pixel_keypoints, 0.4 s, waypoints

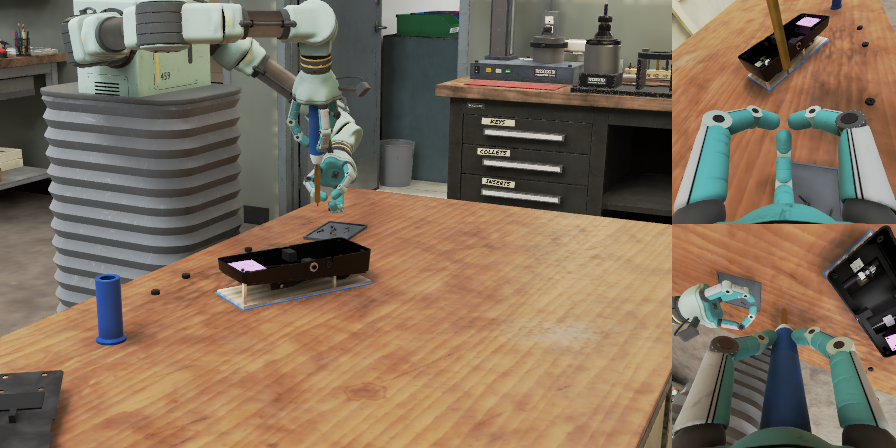R -36 -163 1897, 1 87 49, -66 37 -65, 23, tips 0 -18 146, 16 9 146, -19 11 146. L -13 -48 2037, -12 64 -76, -96 -27 -7, 12, tips 0 14 133, 12 -7 133, -12 -7 132. Base. Camera 576, 0 -97 -26

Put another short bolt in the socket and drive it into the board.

R452298460458388453448394457t501524486i466482474m532484479 L502405503487466512503462505t500500500i500500500m500500500 B500500500
